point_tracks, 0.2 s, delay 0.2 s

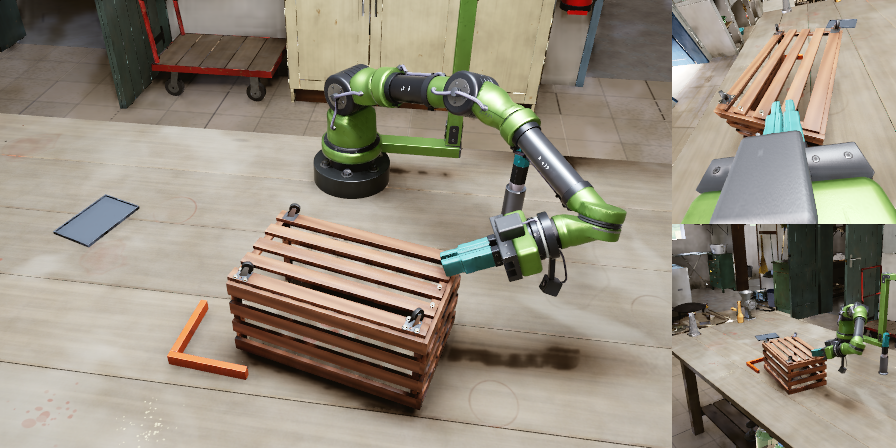R 171 58 962, -94 29 21, -1 -61 79, 6. Camera 805, -1 -79 -61
0: (529.9, 239.2, 0.937)
1: (450.9, 267.8, 0.952)
2: (448.2, 256.1, 0.972)

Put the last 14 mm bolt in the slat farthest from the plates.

0: (530.0, 240.4, 0.938)
1: (451.2, 269.7, 0.951)
2: (448.1, 256.2, 0.975)
